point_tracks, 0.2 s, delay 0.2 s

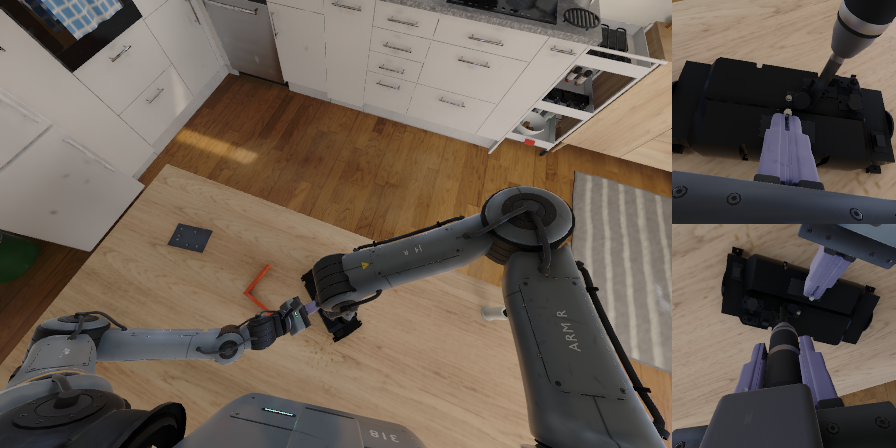R 4 225 641, -1 38 93, -83 -52 20, 30. L -58 268 748, 68 -10 73, 48 81 -34, 2. Base. Head 10 68. Camera 860, 0 -38 -93
0: (337.2, 298.8, 0.530)
1: (343.8, 306.7, 0.636)
2: (329.2, 296.4, 0.646)
10: (287.6, 317.9, 0.660)
11: (319.0, 306.4, 0.744)
12: (316.1, 300.3, 0.751)
base: (0.000, 0.000, 0.000)
head: (0.176, 1.185)

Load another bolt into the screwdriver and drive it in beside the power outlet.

0: (337.9, 298.9, 0.535)
1: (339.8, 303.8, 0.644)
2: (333.8, 299.4, 0.648)
10: (287.7, 317.8, 0.662)
11: (318.7, 306.2, 0.747)
12: (316.0, 300.6, 0.754)
head: (0.179, 1.186)
